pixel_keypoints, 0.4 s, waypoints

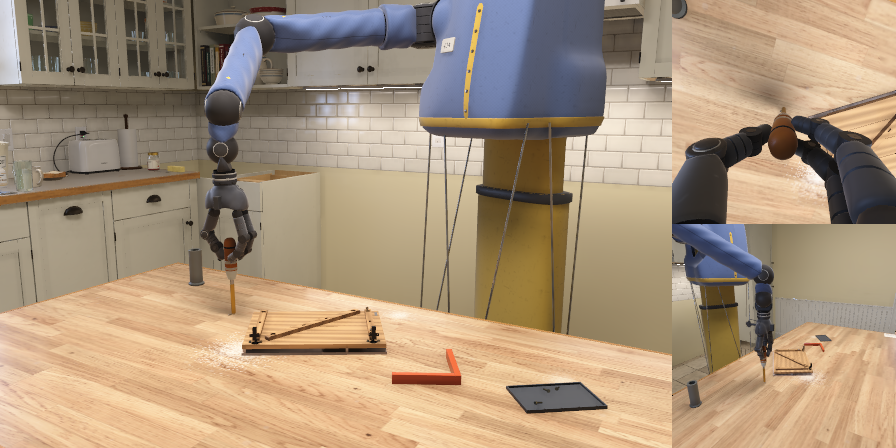R -267 74 1531, 3 98 21, 94 4 -34, 18, tips 0 -25 175, 15 18 177, -15 13 176. Base. Camera 523, 0 -98 -19

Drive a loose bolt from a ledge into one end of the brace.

R388472503387541502396542505t500520492i500479491m500492496 B500500500
